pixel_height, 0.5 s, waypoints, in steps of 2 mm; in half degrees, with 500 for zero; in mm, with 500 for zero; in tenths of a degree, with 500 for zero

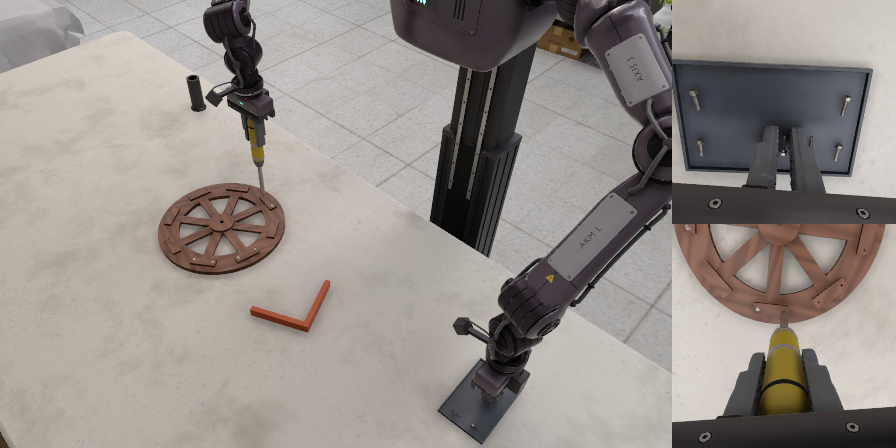R -197 777 1074, 1 100 0, -73 0 69, 29. L 279 963 518, 0 100 0, 70 0 71, 9. Base. Camera 1739, -1 70 71, 100 1 0

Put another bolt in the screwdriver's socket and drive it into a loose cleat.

R254138480501500500471 L490394388500500500501 B500500500
